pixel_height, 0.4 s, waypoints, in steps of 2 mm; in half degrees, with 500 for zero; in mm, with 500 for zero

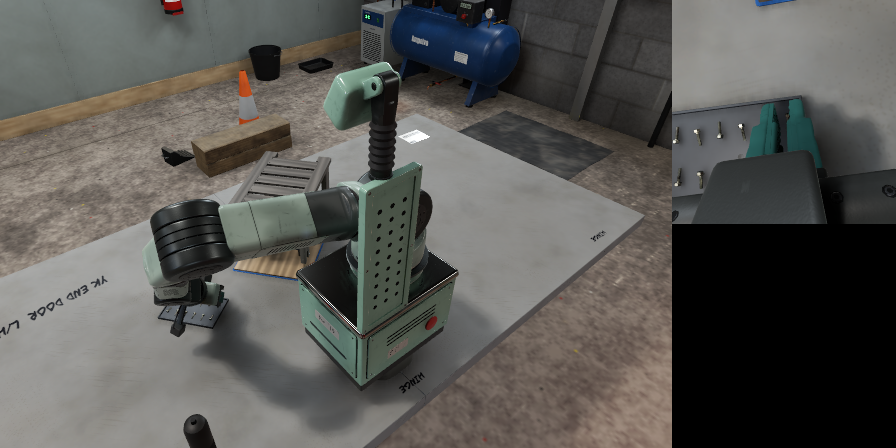R -314 846 799, 13 79 60, 98 -1 -20, 11. Camera 1644, -1 61 79, 100 2 0

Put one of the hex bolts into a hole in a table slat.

R215302390524497486500
